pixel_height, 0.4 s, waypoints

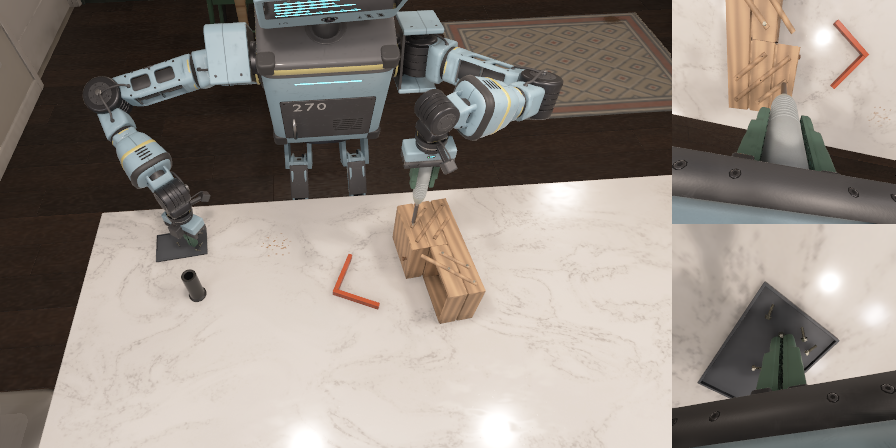R -432 1151 796, 0 100 -1, 88 -1 -47, 2. L 197 843 751, -1 100 -1, -99 -1 -10, 32. Base. Camera 1166, -1 80 60, 100 1 0

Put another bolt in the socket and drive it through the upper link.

R192241014500500500498 L421182321501500500469 B500500500
